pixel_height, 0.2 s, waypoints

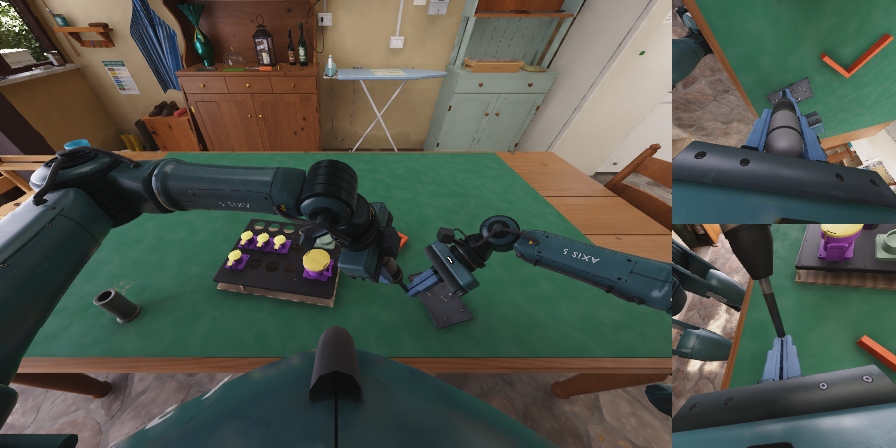R 174 461 261, -70 69 -19, -26 0 97, 1. L 93 336 238, 48 87 13, 31 -31 90, 35. Base. Head 0 44. Camera 538, 0 70 72, 100 0 0

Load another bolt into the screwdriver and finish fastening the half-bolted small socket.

R412289077500500500499 L387264204500500500491 B500500500
